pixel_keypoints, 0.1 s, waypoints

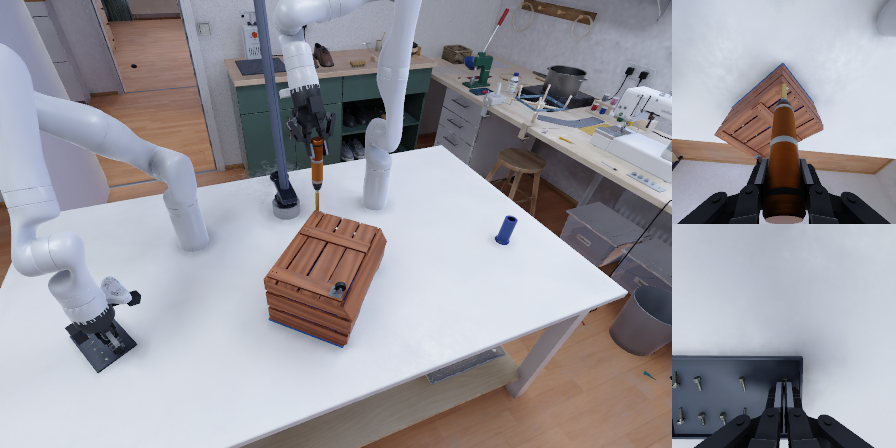R -532 290 844, -3 76 64, 79 41 -46, 2. L -48 -198 909, 20 95 25, 88 -29 39, 31. Camera 807, 3 -77 -64

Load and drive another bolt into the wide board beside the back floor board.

R259634500278676498281681502 L470315502484384496478387509
